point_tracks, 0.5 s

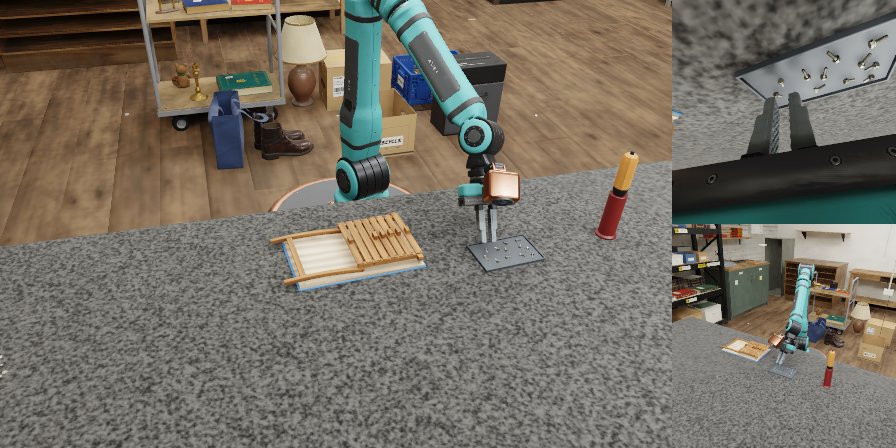R 340 30 1354, 6 100 -1, 99 -6 10, 12. Base. Camera 855, 0 -81 -58
0: (483.3, 182.9, 1.355)
1: (479.8, 236.7, 1.353)
2: (493.4, 235.8, 1.356)
base: (0.000, 0.000, 0.000)

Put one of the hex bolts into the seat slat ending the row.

0: (477.1, 190.5, 1.398)
1: (478.4, 240.9, 1.363)
2: (492.0, 240.0, 1.367)
